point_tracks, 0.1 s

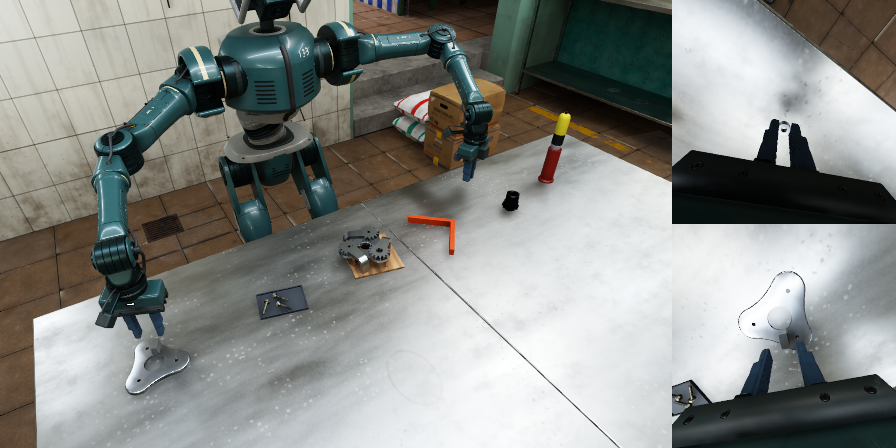R -387 219 926, 3 78 62, -99 10 -8, 34. L 415 -152 1406, 4 79 62, 65 -49 58, 15. Base. Camera 806, -3 -79 -62
0: (129.6, 288.9, 0.852)
1: (161.3, 327.5, 0.929)
2: (134.3, 330.7, 0.924)
10: (473.1, 140.3, 1.333)
11: (470.0, 172.4, 1.417)
12: (464.6, 177.1, 1.396)
base: (0.000, 0.000, 0.000)

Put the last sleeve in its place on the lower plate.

0: (129.5, 289.1, 0.852)
1: (161.3, 327.6, 0.929)
2: (134.3, 330.8, 0.924)
10: (466.4, 139.7, 1.293)
11: (462.6, 174.0, 1.372)
12: (459.5, 176.8, 1.360)
